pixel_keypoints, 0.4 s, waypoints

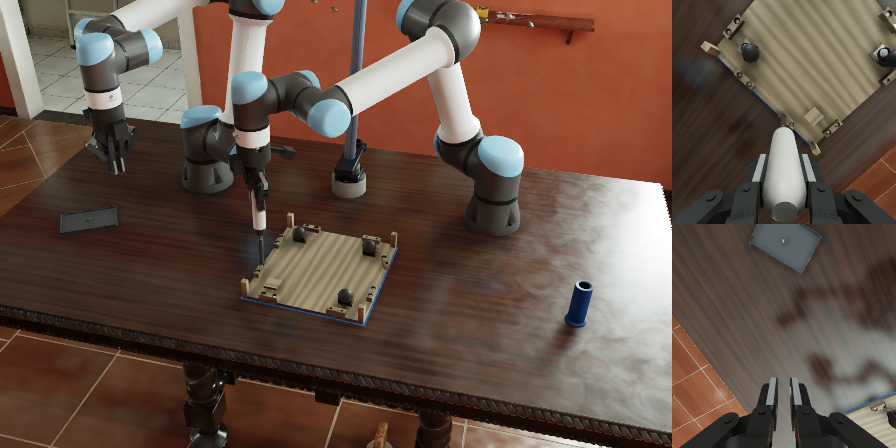R -512 -144 1631, -1 83 56, 70 -39 60, 11. L -182 -59 1615, 0 83 56, 45 50 -74, 29. Camera 1075, 1 -83 -56

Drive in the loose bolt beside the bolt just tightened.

R272337500275410500287403500 L417394500422465507419459494
